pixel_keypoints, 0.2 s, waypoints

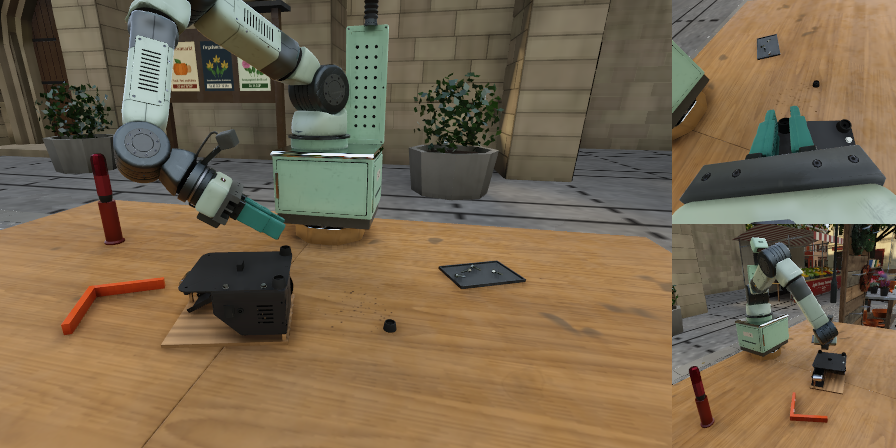R -102 3 600, 81 48 33, 19 32 -93, 20. Camera 353, 0 -95 -32

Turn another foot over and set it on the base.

R315491586387506514384512544
